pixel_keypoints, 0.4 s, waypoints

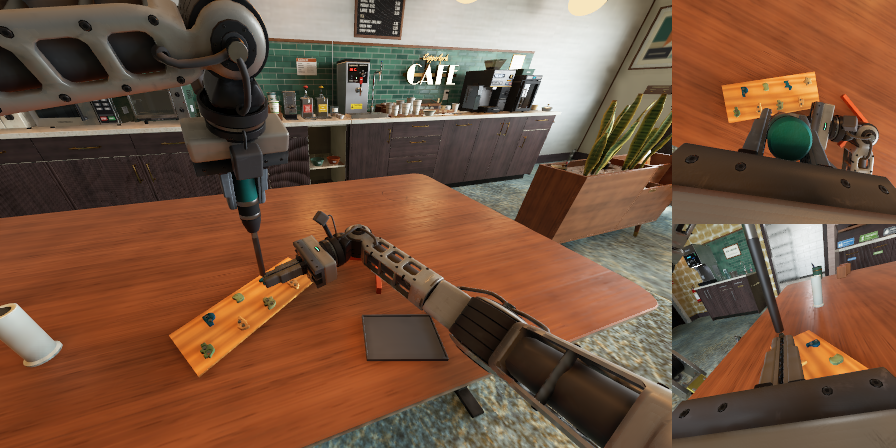R -129 107 456, -86 33 -39, -50 -44 75, 2. L -140 -42 364, -21 60 77, 87 -26 43, 32. Base. Head -10 31. Camera 430, 0 -86 -51

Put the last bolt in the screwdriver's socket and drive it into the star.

R486539487434581480430568490 L401351497424453492395462504 B500500500
